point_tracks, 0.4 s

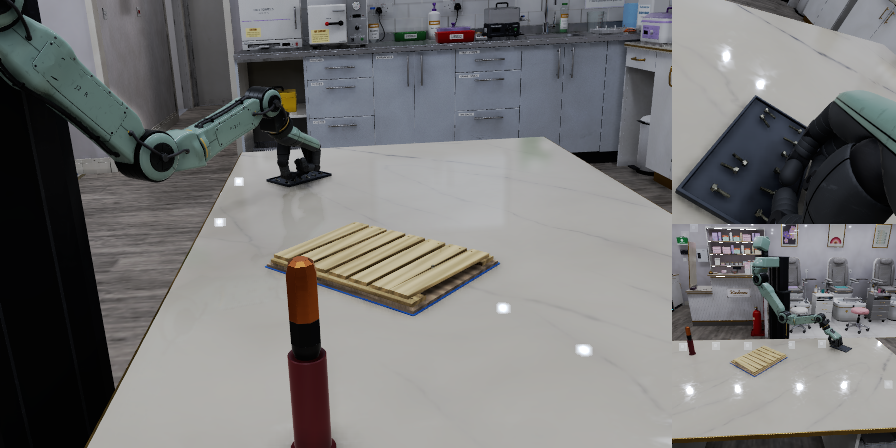R -102 -117 1739, -3 90 43, 71 -28 64, 0, tips 22 45 129, 24 68 131, 8 52 89, -13 49 79. Base. Camera 445, -5 -95 -32
0: (295.8, 134.0, 1.687)
1: (292.8, 179.1, 1.733)
2: (298.6, 177.2, 1.745)
3: (0.022, 0.045, 0.129)
4: (0.024, 0.068, 0.131)
5: (0.008, 0.052, 0.089)
6: (-0.013, 0.049, 0.079)
base: (0.000, 0.000, 0.000)

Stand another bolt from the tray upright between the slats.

0: (294.2, 136.3, 1.695)
1: (291.2, 181.2, 1.740)
2: (297.0, 179.3, 1.753)
